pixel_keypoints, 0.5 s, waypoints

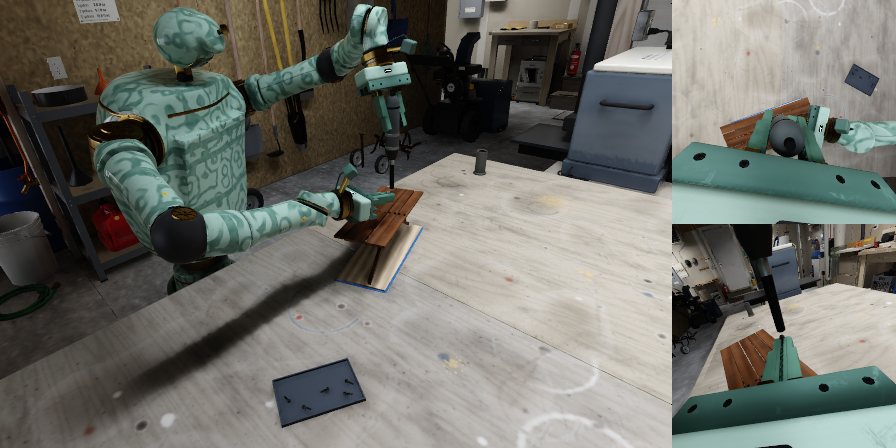R 126 -65 953, 85 -16 51, 53 38 -76, 2. L 127 -220 865, 27 95 14, -84 31 -44, 31. Base. Camera 601, -6 -87 -48

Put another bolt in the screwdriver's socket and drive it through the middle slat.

R510468500549457497552460502 L542273507552355515560353499
